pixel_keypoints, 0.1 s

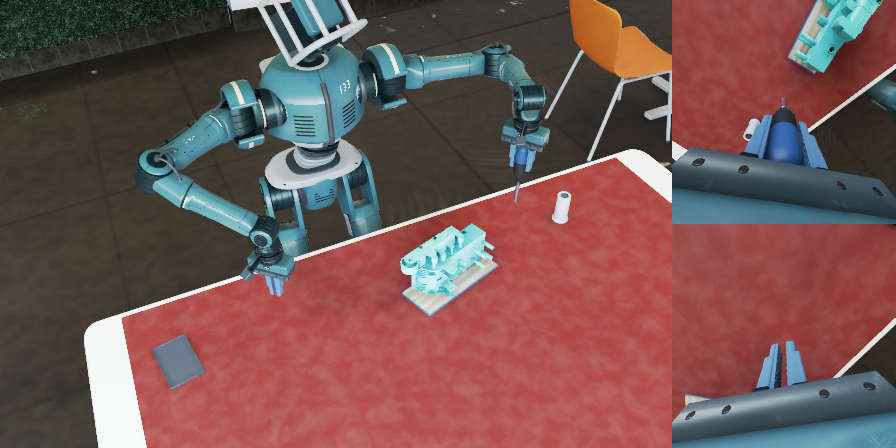R -155 172 1777, 7 74 67, -92 -21 33, 9. L 499 -162 1835, 7 73 68, -82 -35 46, 34. Base. Camera 1454, -7 -74 -67

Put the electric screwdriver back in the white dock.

R434548500446599499434593501 L703348514689398512705406515 B500500500
